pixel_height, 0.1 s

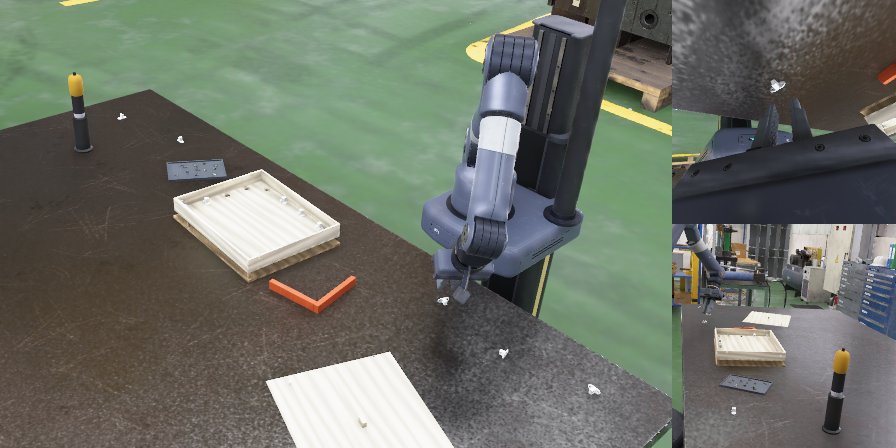R 286 1001 1370, -13 85 51, -99 -8 -13, 18. Base. Camera 1062, 3 54 84, 100 -5 0

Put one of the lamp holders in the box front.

R448287049523483500500 B500500500
